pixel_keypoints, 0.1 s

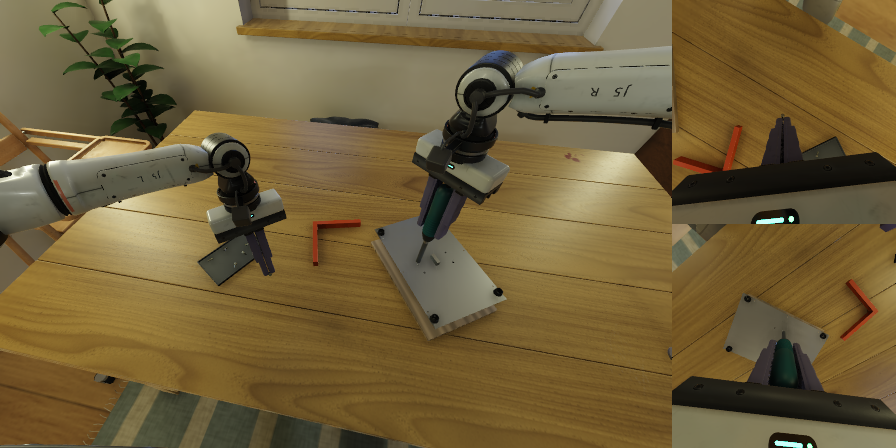R 184 2 527, 0 65 76, -62 -59 52, 31. L -149 93 597, 10 78 62, -88 36 -31, 2. Base. Camera 1351, 0 -65 -76

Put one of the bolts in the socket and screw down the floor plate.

R615431507599507521591498491 L420498508436570492442565490
